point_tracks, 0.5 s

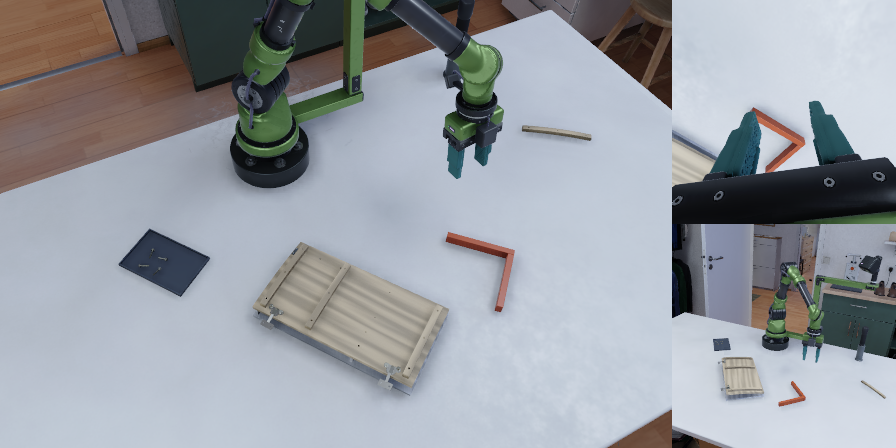R 250 -115 1109, 7 65 76, 87 -42 27, 51. Camera 967, 0 -59 -81
0: (473.8, 112.1, 1.018)
1: (451.8, 169.8, 1.099)
2: (482.1, 155.1, 1.119)

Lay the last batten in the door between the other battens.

0: (513.5, 82.2, 1.072)
1: (496.2, 142.2, 1.148)
2: (516.3, 121.3, 1.179)
